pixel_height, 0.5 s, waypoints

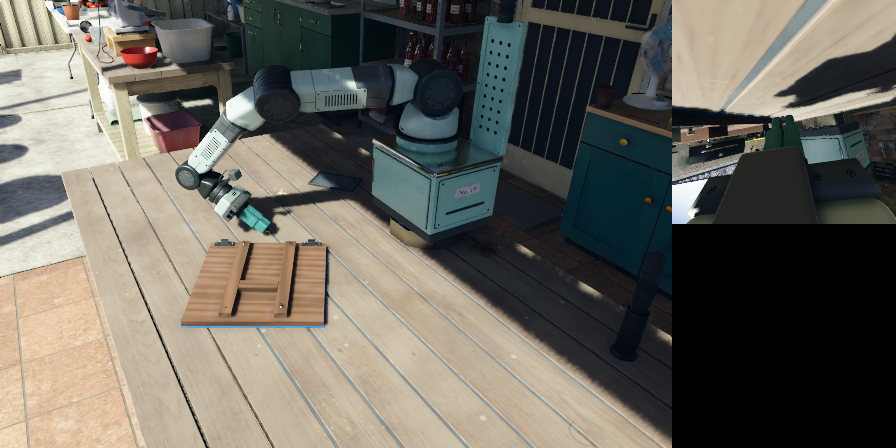R -190 700 1223, 79 57 -23, 28 0 96, 6. Camera 729, 0 49 87, 100 0 0

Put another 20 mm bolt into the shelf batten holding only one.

R254222081503496535494
